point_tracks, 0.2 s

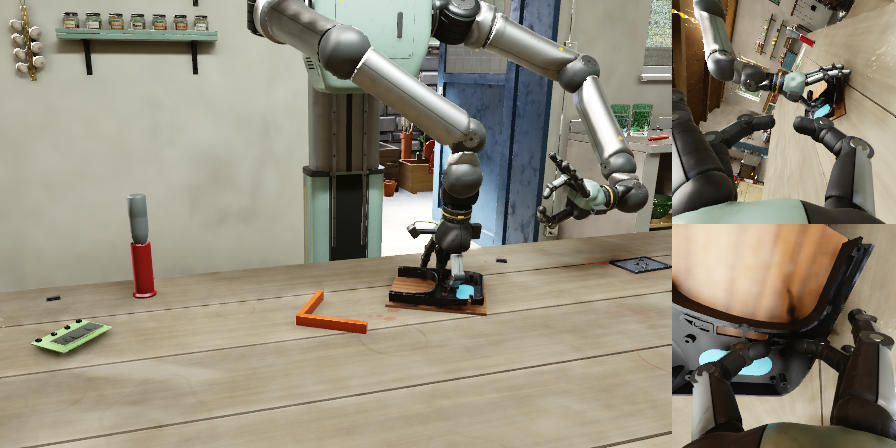R 232 120 1220, -6 90 44, -16 -44 88, 21, tips 0 -23 130, 23 78 145, 0 16 130, -23 78 145. L 444 -46 1243, -96 7 -27, -9 83 55, 18, tips 0 19 129, 23 -102 129, 0 -17 130, -23 -103 129. Base. Camera 1211, 0 -97 -26
0: (452.6, 228.8, 1.168)
1: (447.4, 284.4, 1.202)
2: (441.1, 274.2, 1.238)
3: (0.000, -0.023, 0.130)
4: (0.023, 0.078, 0.145)
5: (0.000, 0.016, 0.130)
6: (-0.023, 0.078, 0.145)
10: (586.6, 198.4, 1.275)
11: (537.5, 209.3, 1.253)
12: (542.5, 194.2, 1.232)
13: (0.000, 0.019, 0.129)
14: (0.023, -0.102, 0.129)
15: (0.000, -0.017, 0.130)
16: (-0.023, -0.103, 0.129)
base: (0.000, 0.000, 0.000)

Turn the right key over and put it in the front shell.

0: (453.3, 229.0, 1.166)
1: (447.0, 282.8, 1.206)
2: (442.9, 276.2, 1.230)
3: (0.000, -0.017, 0.127)
4: (0.023, 0.077, 0.146)
5: (0.000, 0.007, 0.126)
10: (586.6, 198.3, 1.275)
11: (537.5, 209.4, 1.254)
12: (542.5, 194.2, 1.232)
14: (0.023, -0.102, 0.130)
15: (0.000, -0.017, 0.131)
